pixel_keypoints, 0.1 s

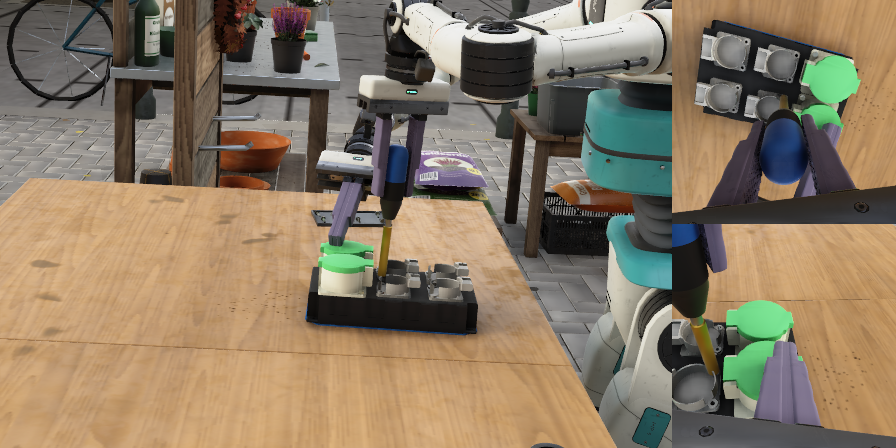R 1 18 1742, -24 71 -66, -97 -13 22, 0. L 85 -55 1695, -11 95 28, -93 1 -37, 36. Base. Camera 1363, 6 -96 -27

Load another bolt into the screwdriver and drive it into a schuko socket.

R520453503511538505496535506 L572327500546442499574444497 B500500500
